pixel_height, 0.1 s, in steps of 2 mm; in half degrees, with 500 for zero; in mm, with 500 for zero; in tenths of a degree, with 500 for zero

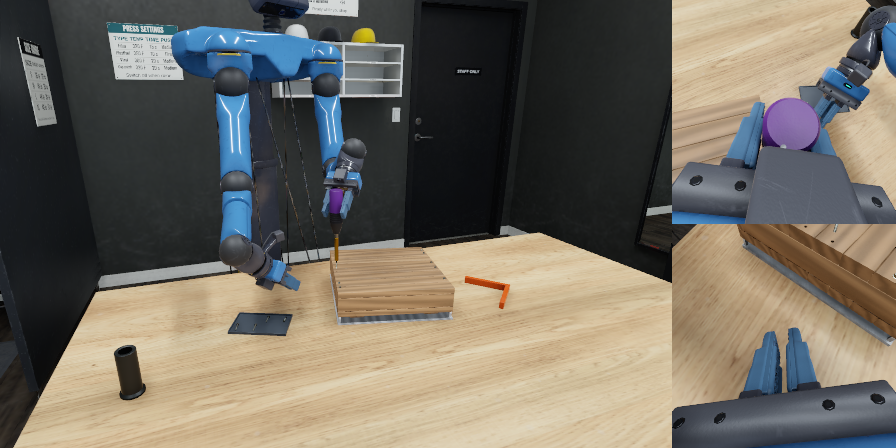R -123 481 992, 52 66 55, 79 -12 -60, 12. L -6 285 1027, -25 63 -73, -94 0 33, 41. Base. Camera 1317, 0 30 95, 100 1 0

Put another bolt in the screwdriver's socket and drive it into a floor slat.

R286287415479490512500 L334212514500501500490 B500500500
